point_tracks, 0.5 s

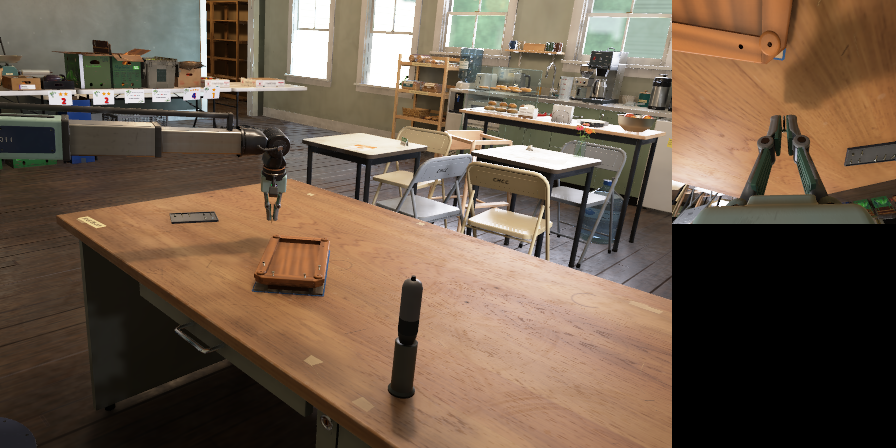R -190 -28 1670, -9 87 48, -99 -2 -16, 6. Base. Camera 578, 6 -95 -31
0: (272.7, 176.9, 1.612)
1: (275.6, 213.7, 1.672)
2: (266.8, 213.5, 1.668)
base: (0.000, 0.000, 0.000)

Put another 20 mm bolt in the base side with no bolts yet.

0: (308.5, 194.7, 1.504)
1: (309.8, 222.5, 1.598)
2: (302.7, 222.3, 1.596)
